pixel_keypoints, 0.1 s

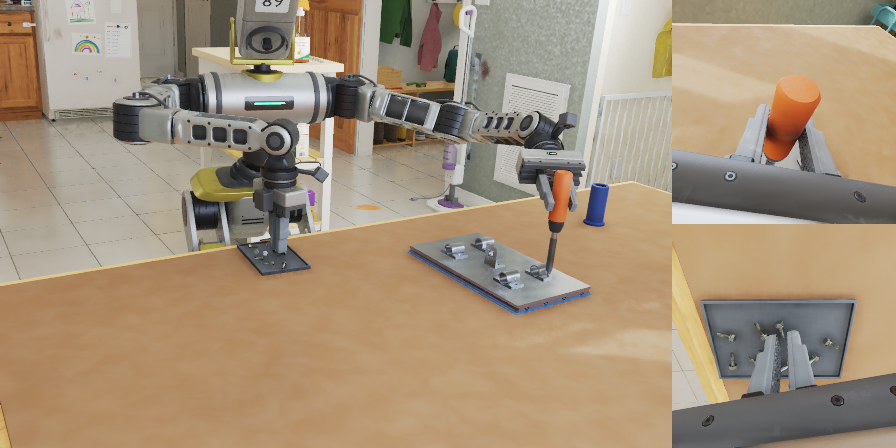R -110 39 1350, -4 94 34, 62 29 -73, 9. L 390 -37 1226, -2 70 -72, -100 -4 -2, 30. Base. Camera 1285, 4 -94 -34

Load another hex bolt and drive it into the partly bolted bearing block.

R443440500437525502447534499 L709402500711466500733468500 B500500500
